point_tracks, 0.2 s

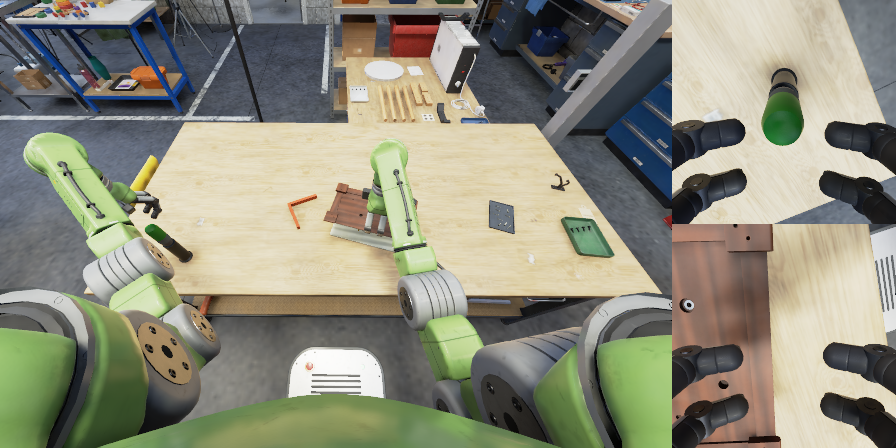R 127 -5 733, 3 58 82, -29 79 -55, 47, tips 19 -32 131, 18 32 131, -18 32 130, -18 -32 131. L -568 -2 690, 1 54 84, -50 73 -46, 47, tips 18 32 130, 18 -31 130, -18 -32 130, -18 32 130. Base. Camera 808, 0 -54 -84
0: (380.8, 195.7, 0.635)
1: (377.7, 213.3, 0.751)
2: (373.4, 230.2, 0.714)
3: (0.019, -0.032, 0.131)
4: (0.018, 0.032, 0.131)
5: (-0.018, 0.032, 0.130)
6: (-0.018, -0.032, 0.131)
10: (108.8, 196.4, 0.589)
11: (131.8, 230.8, 0.675)
12: (152.0, 214.2, 0.706)
13: (0.018, 0.032, 0.130)
14: (0.018, -0.031, 0.130)
15: (-0.018, -0.032, 0.130)
16: (-0.018, 0.032, 0.130)
base: (0.000, 0.000, 0.000)

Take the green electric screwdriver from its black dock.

0: (380.7, 195.7, 0.635)
1: (377.7, 213.3, 0.751)
2: (373.4, 230.2, 0.714)
10: (108.9, 196.4, 0.589)
11: (131.8, 230.8, 0.675)
12: (152.1, 214.2, 0.706)
14: (0.018, -0.032, 0.130)
16: (-0.018, 0.031, 0.130)
